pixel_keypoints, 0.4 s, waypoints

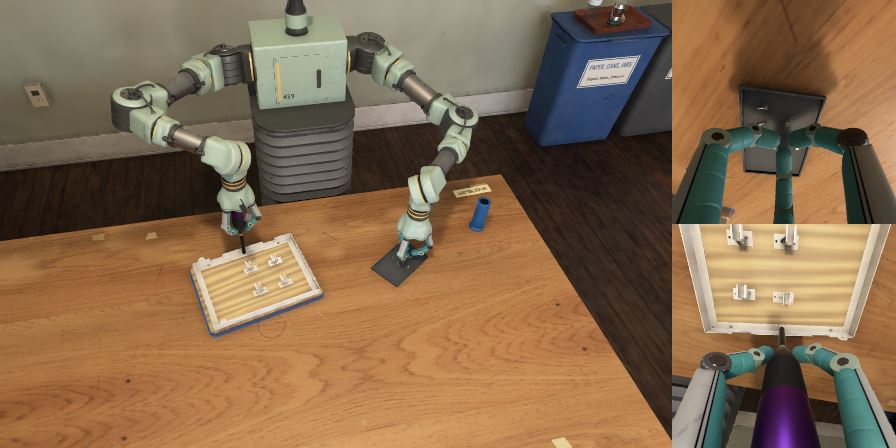R -262 5 1401, -5 69 72, -100 -7 -1, 24, tips 0 -22 144, 17 9 144, -17 9 144. L 207 85 1482, -8 74 67, 99 11 -1, 11, tips 0 14 133, 12 -7 132, -12 -7 133. Base. Camera 1165, 2 -68 -73

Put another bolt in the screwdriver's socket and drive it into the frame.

R399455502408503502398502502t502525486i469479473m523487485 L578497500575544500567542500t500499500i500500500m500500500 B500500500
